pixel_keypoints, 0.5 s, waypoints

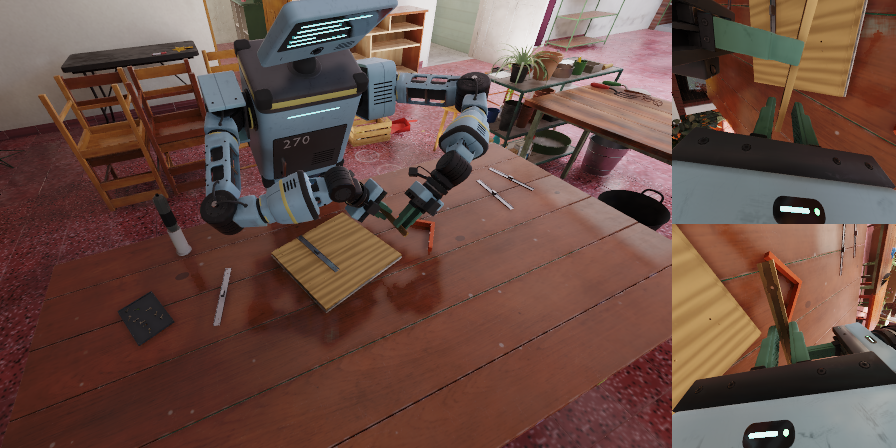R 146 -33 954, 66 32 68, 62 -74 -26, 15. L 186 2 913, -62 74 26, 66 33 67, 24. Base. Camera 766, -3 -75 -66

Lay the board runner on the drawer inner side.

R523459500546485498550478502 L611424479 B500500500
